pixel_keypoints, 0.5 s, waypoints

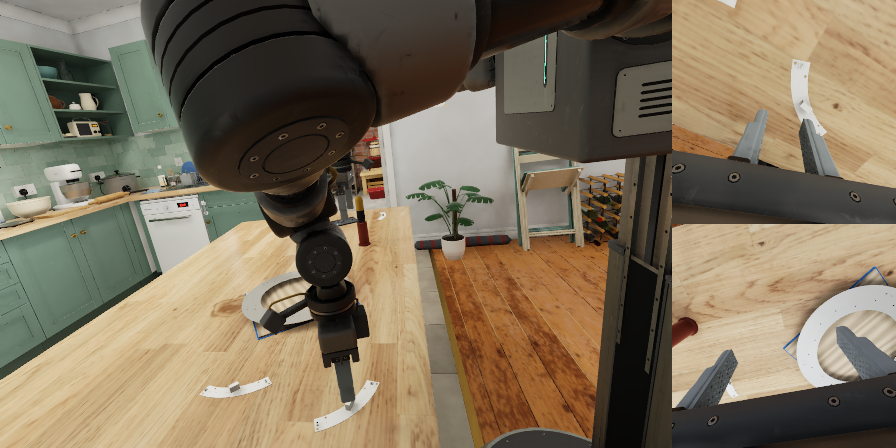R 34 -42 982, 15 95 28, -18 30 -94, 110. L 14 235 484, 15 95 27, -9 -26 96, 36. Base. Camera 440, -15 -95 -28

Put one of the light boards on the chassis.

R505419500513470500507487500 L497628588514707574502744593
